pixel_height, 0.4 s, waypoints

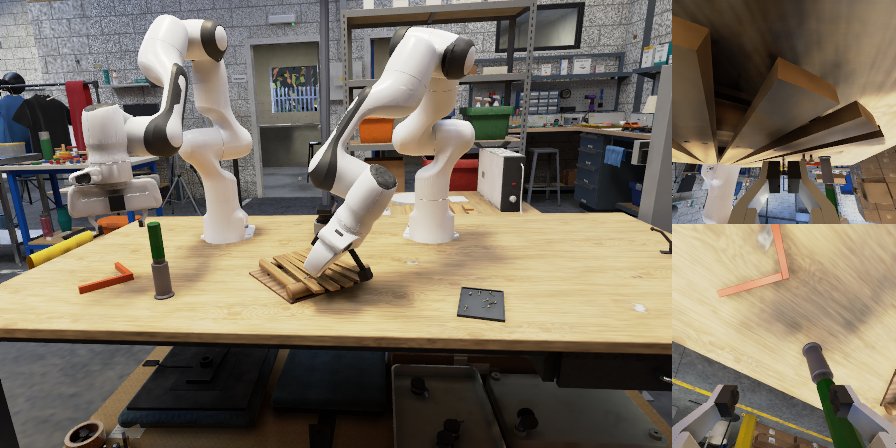R -537 257 1000, 0 100 -1, 88 0 47, 80. L -48 372 953, -51 82 25, -44 0 -90, 6. Camera 436, -1 26 96, 100 4 0

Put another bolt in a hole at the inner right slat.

R120224179499500499500 L320270060500499500494
